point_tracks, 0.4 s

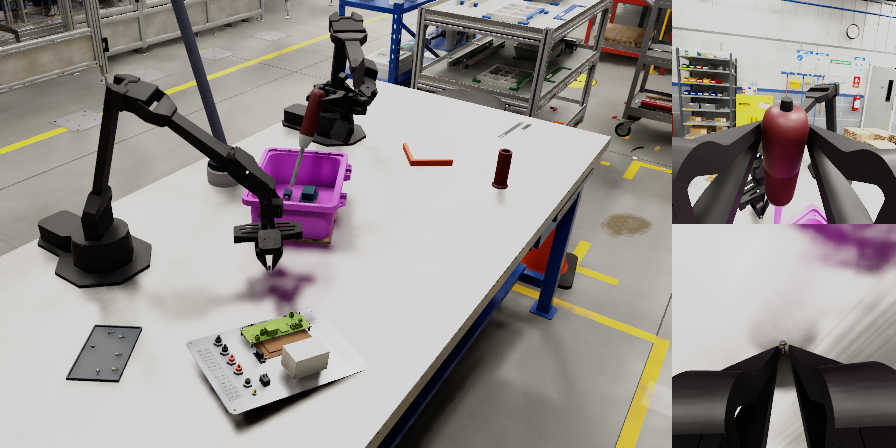R -151 96 1456, -1 86 51, 99 -7 13, 9. L -47 -280 1457, -62 23 -75, -77 -35 53, 35. Camera 852, 3 -86 -52
0: (266.4, 219.9, 1.394)
1: (262.4, 265.7, 1.454)
2: (275.0, 264.8, 1.457)
10: (346.4, 96.3, 1.547)
11: (305.6, 97.5, 1.471)
12: (323.7, 103.5, 1.442)

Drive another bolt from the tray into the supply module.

0: (265.6, 220.2, 1.394)
1: (263.1, 265.8, 1.454)
2: (271.9, 265.2, 1.457)
10: (346.4, 96.2, 1.547)
11: (307.2, 98.0, 1.469)
12: (322.0, 103.0, 1.445)
